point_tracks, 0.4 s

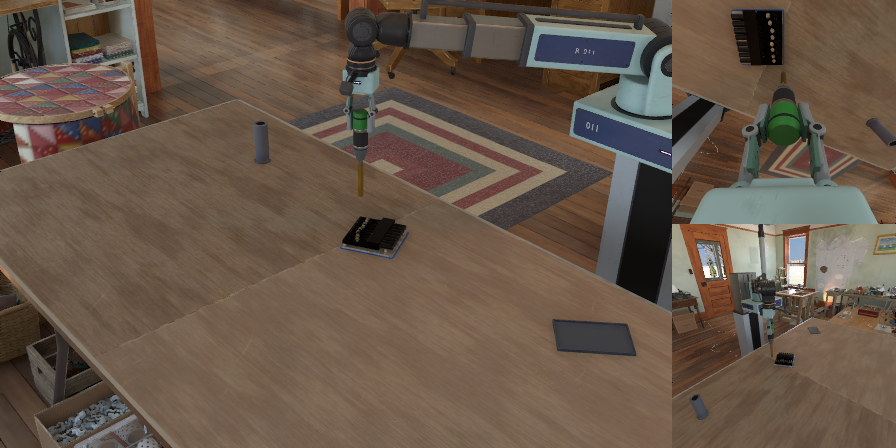R 57 -231 1946, 1 86 51, -94 -16 29, 35. Base. Camera 1040, -1 -86 -50
0: (360.1, 73.1, 1.885)
1: (371.2, 124.2, 1.938)
2: (348.5, 121.2, 1.954)
base: (0.000, 0.000, 0.000)

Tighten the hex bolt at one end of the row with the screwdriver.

0: (369.1, 91.2, 1.879)
1: (376.9, 141.6, 1.934)
2: (360.1, 139.3, 1.945)
